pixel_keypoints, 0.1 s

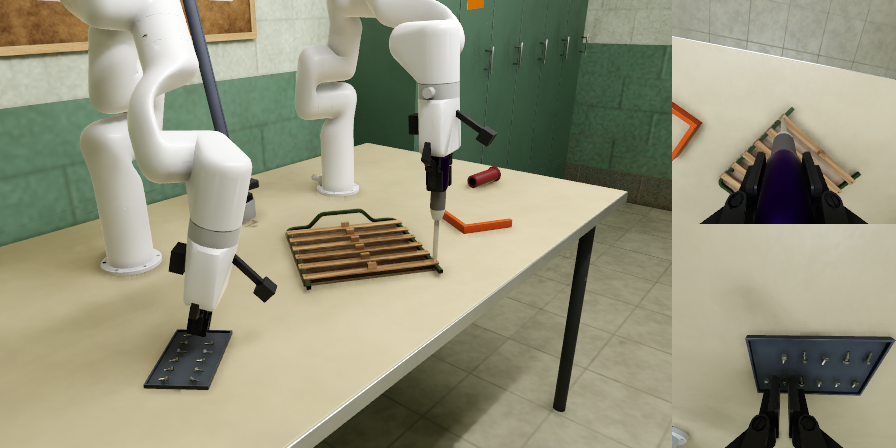R -217 151 876, -23 88 40, -7 40 -91, 8. L 200 -93 1066, 7 94 33, -54 31 -78, 36. Camera 512, -2 -93 -37

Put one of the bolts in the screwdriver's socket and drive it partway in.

R375543500367631502361648497 L601340504599434517603431490
